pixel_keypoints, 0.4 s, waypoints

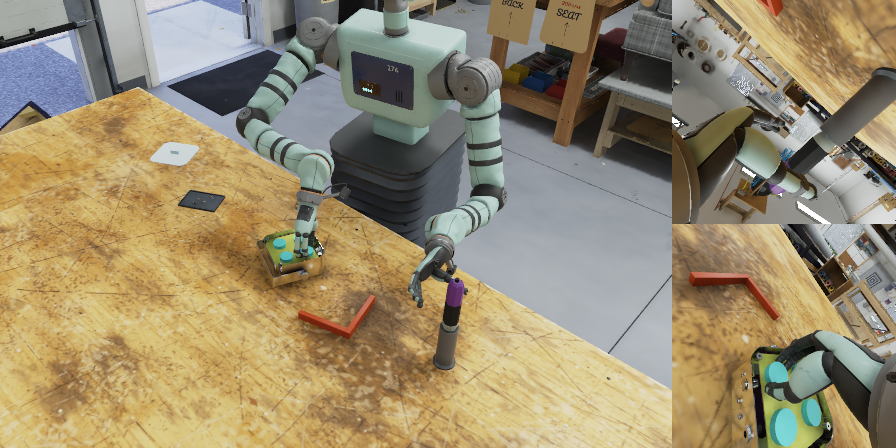R -72 63 1498, 0 80 60, -36 56 -75, 26, tips 13 20 104, 20 58 105, 5 58 105. L 215 145 1240, 33 58 -75, 94 -20 26, 81, tips 12 10 103, 20 -89 104, 6 -90 106. Base. Camera 1026, 0 -79 -61

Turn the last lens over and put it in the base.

R469476498473530495467540502t501510498i500494499m500496499 L579550500626596500581613500t500500501i500500500m500501500 B500500500
